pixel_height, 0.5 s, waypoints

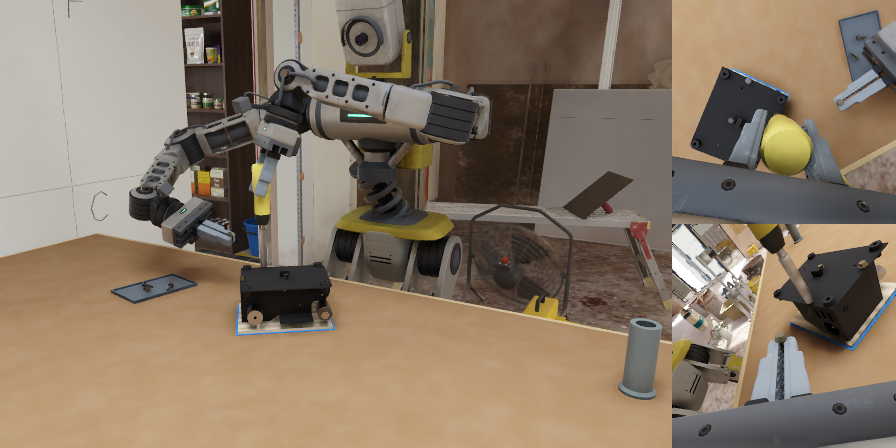R -221 302 1139, 90 28 -33, -42 35 -84, 4. L -144 184 1058, -33 94 -12, -34 0 94, 34. Base. Camera 418, 0 23 97, 100 0 0

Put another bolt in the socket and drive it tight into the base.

R244233126455490501497 L258191227500500500490 B500500500
